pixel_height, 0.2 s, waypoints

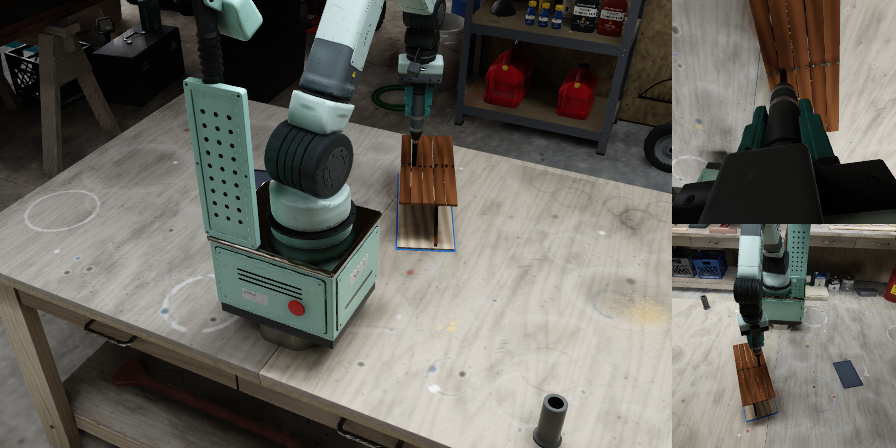R 176 730 1461, -1 100 0, 100 1 -8, 31. Camera 1003, -1 58 81, 100 1 0

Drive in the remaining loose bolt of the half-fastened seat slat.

R416110269500500500469
